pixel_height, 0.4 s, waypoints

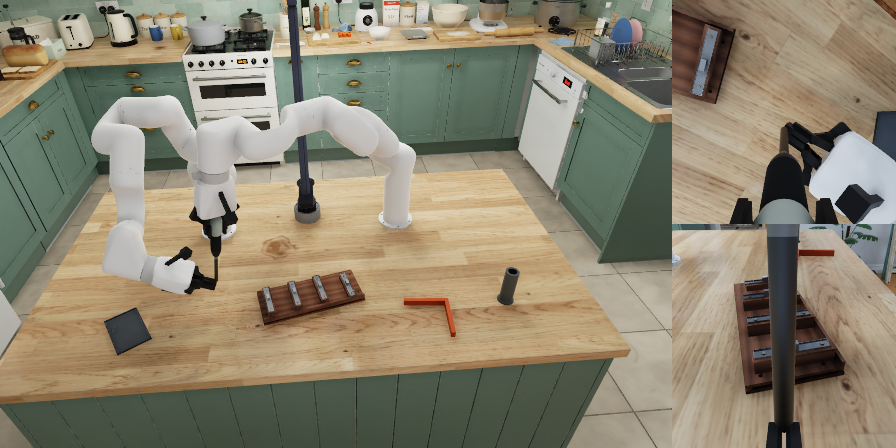R -401 920 966, 91 41 6, 6 1 -100, 2. L -341 719 970, -15 99 -4, -79 -14 -59, 34. Camera 1028, -2 60 80, 100 3 0

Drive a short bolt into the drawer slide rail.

R206282107500500500498 L215225309500506501466
